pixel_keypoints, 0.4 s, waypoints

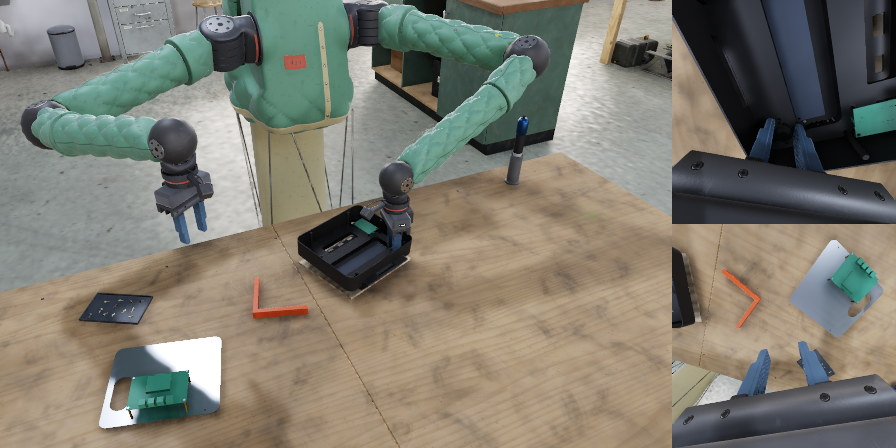R -298 15 1118, 3 82 57, -52 50 -69, 40. L 154 60 1431, 3 83 56, -23 -54 81, 27. Camera 913, -2 -82 -57

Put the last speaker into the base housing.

R346435500 L558477501553523505560543497
